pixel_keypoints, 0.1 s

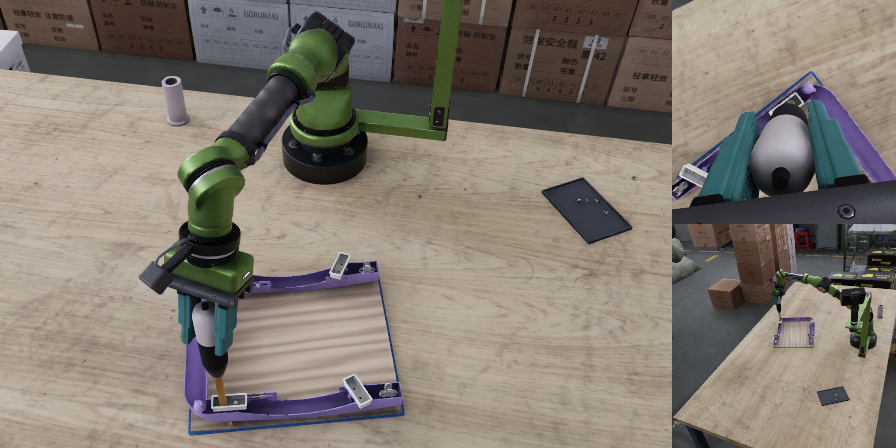R -160 139 914, -11 87 49, -93 -27 27, 36. Camera 961, 0 -70 -71

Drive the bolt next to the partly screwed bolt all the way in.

R373548504379673509364666499
